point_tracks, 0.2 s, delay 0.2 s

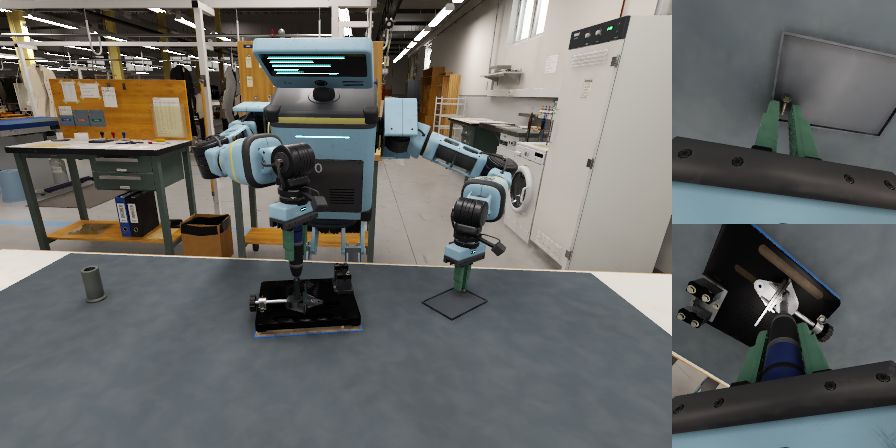R -91 64 832, -1 94 33, -56 27 -78, 31. L 341 166 1005, -1 94 33, -84 17 -52, 13. Base. Camera 1271, 1 -94 -33
0: (293.4, 200.2, 0.792)
1: (301.8, 247.5, 0.853)
2: (287.2, 254.9, 0.812)
10: (465.2, 243.1, 0.965)
11: (455.6, 285.2, 0.996)
12: (463.6, 282.1, 1.013)
base: (0.000, 0.000, 0.000)

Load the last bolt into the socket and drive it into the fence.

0: (293.3, 202.9, 0.794)
1: (297.6, 252.1, 0.842)
2: (291.8, 255.1, 0.827)
10: (464.0, 244.8, 0.962)
11: (454.5, 287.0, 0.993)
12: (462.5, 283.9, 1.010)
